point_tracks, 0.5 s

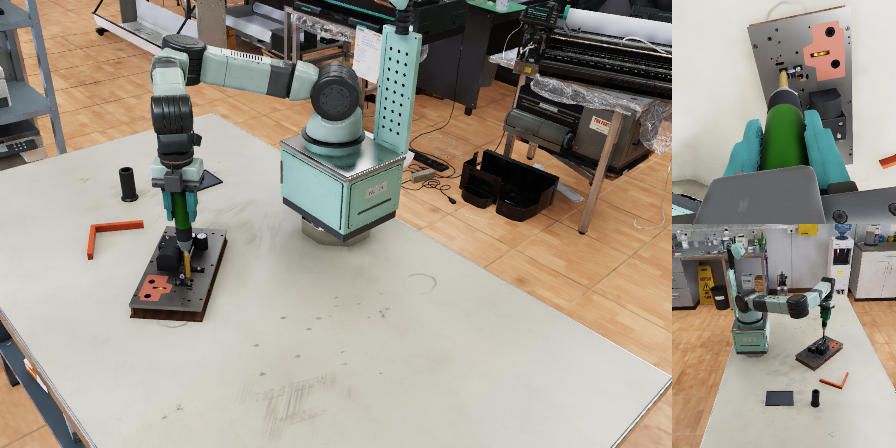R -321 -21 1296, -5 84 55, -100 -6 0, 35. Camera 933, 5 -84 -54
0: (175.9, 161.5, 1.230)
1: (194.0, 213.5, 1.296)
2: (167.9, 212.0, 1.296)

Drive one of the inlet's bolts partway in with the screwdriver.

0: (176.8, 166.6, 1.238)
1: (192.6, 217.9, 1.303)
2: (171.0, 216.6, 1.303)
